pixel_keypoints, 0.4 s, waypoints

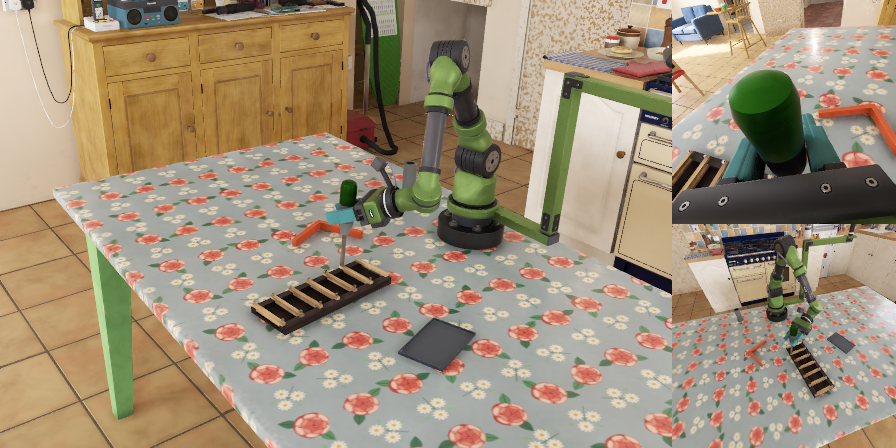R 3 -24 1575, -85 16 50, 41 -40 82, 42. Camera 814, 2 -90 -43

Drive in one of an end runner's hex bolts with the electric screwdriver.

R547471501496492504505479499
